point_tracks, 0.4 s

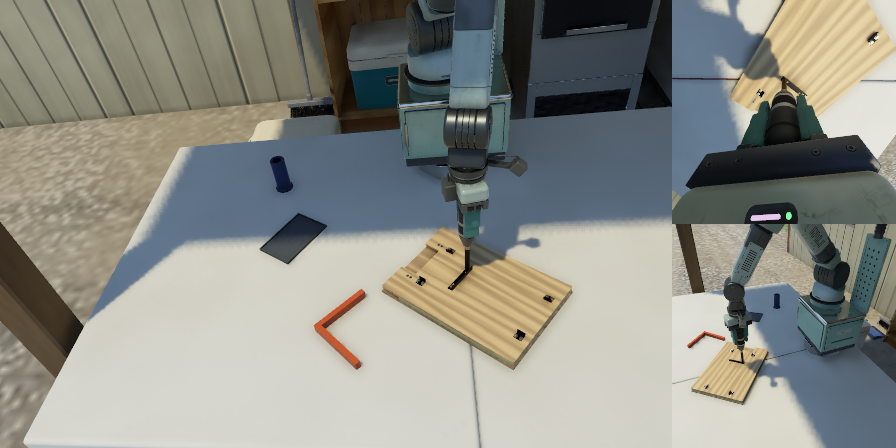R 257 -1 1043, 16 73 67, 9 66 -74, 36. Camera 1654, -16 -73 -67
0: (467.0, 174.1, 0.963)
1: (463.1, 213.3, 1.064)
2: (470.9, 232.2, 1.023)

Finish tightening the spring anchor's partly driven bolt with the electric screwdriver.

0: (467.4, 170.5, 0.958)
1: (465.7, 216.2, 1.046)
2: (469.0, 222.9, 1.031)
